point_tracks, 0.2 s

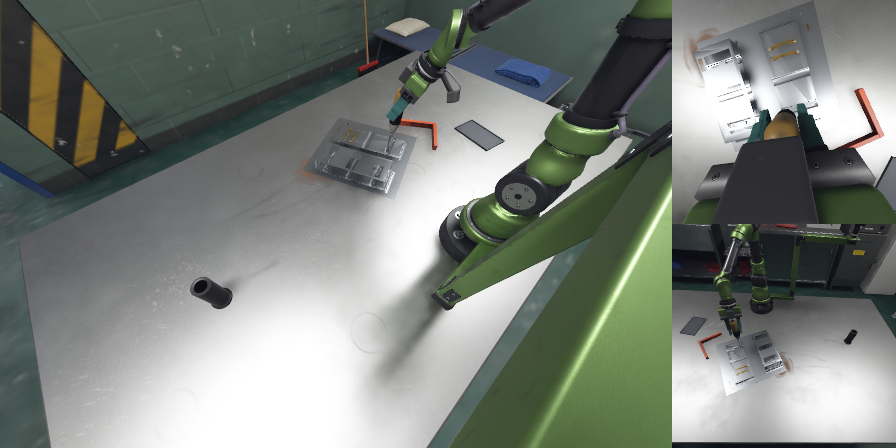R 171 -324 643, -36 30 88, 49 -74 45, 37. Camera 531, 0 -52 -85
0: (424.2, 72.7, 0.537)
1: (390.8, 115.3, 0.630)
2: (398.2, 105.0, 0.656)

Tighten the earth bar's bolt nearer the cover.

0: (425.2, 69.4, 0.531)
1: (392.0, 112.2, 0.626)
2: (398.2, 103.7, 0.648)
